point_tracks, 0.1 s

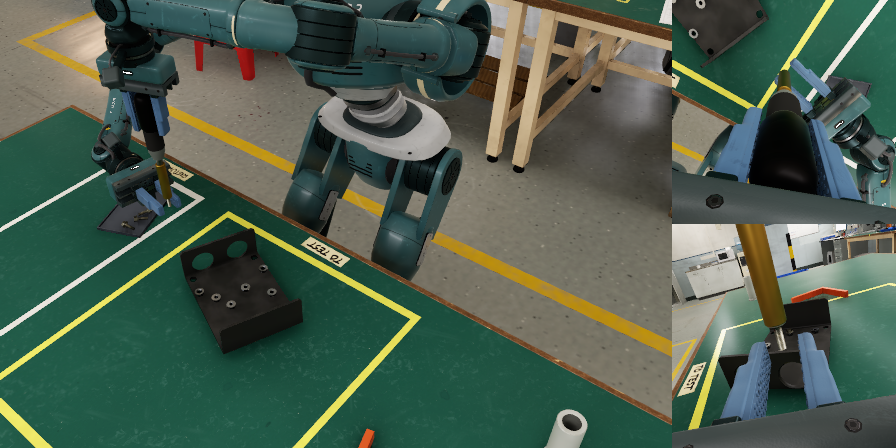R -305 -36 1190, 67 48 -57, -74 45 -50, 24. L -301 -162 1071, 2 74 67, -95 -20 25, 36. Base. Camera 867, -1 -76 -65
0: (133.0, 174.2, 1.259)
1: (176.3, 198.0, 1.201)
2: (155.1, 208.5, 1.179)
10: (133.2, 56.1, 0.991)
11: (134.8, 120.8, 1.078)
12: (165.0, 126.3, 1.064)
base: (0.000, 0.000, 0.000)

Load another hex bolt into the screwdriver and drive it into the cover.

0: (133.1, 172.2, 1.258)
1: (176.3, 196.6, 1.201)
2: (155.1, 207.1, 1.179)
10: (135.1, 51.0, 0.971)
11: (146.3, 119.2, 1.054)
12: (157.4, 121.2, 1.049)
